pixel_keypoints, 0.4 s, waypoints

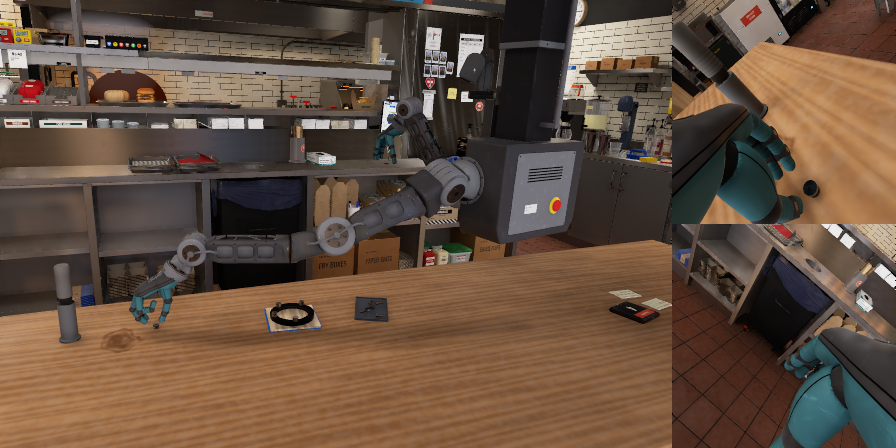R 188 -252 1878, -3 96 27, -53 -24 81, 96, tips 15 -12 123, 21 106 124, 4 106 125, -13 107 122. L -472 242 1263, -7 96 26, 99 3 15, 25, tips 15 -27 124, 24 -67 125, 6 -67 125, -10 -40 66. Base. Camera 623, 3 -96 -27

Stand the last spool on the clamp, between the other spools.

R549354500 L320575515331639515310639514t500500500i500500500m500500500r500500500 B500500500
